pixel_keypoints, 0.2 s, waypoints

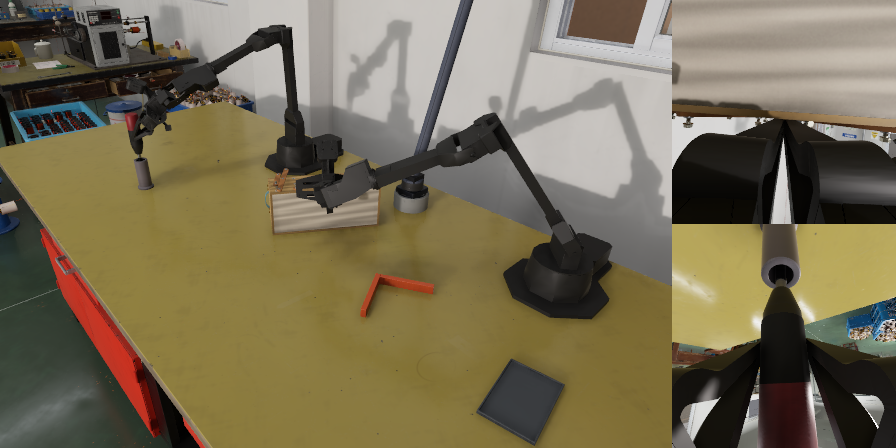R -595 -263 1424, -75 62 22, 17 50 -85, 36. L -28 -103 1229, -9 -20 98, -100 5 -8, 0. Camera 664, 1 -86 -50

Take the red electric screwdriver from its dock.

R324310490299349487296356493 L492448500
